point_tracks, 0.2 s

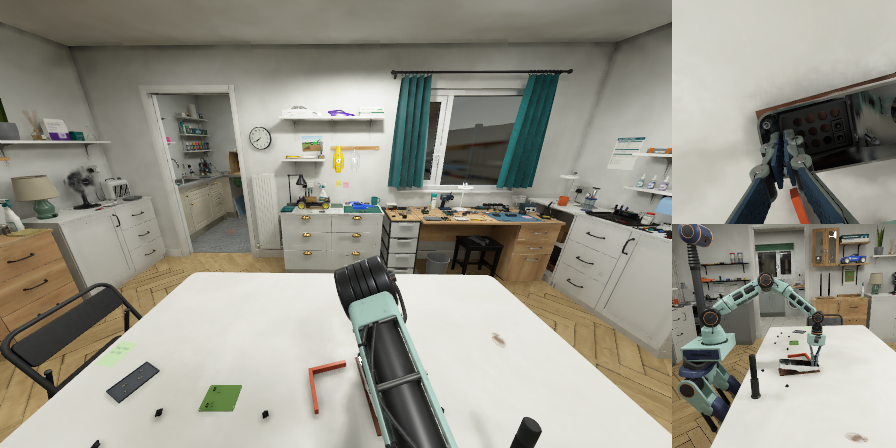R 119 465 794, 6 96 26, 18 24 -95, 3. Base. Head 1 20. Camera 745, 0 -94 -34
0: (367.8, 325.7, 0.763)
1: (367.6, 351.7, 0.805)
2: (369.6, 356.9, 0.783)
base: (0.000, 0.000, 0.000)
head: (0.015, 0.349)

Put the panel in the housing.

0: (367.4, 325.4, 0.764)
1: (367.1, 351.7, 0.805)
2: (368.9, 356.3, 0.786)
head: (0.015, 0.351)
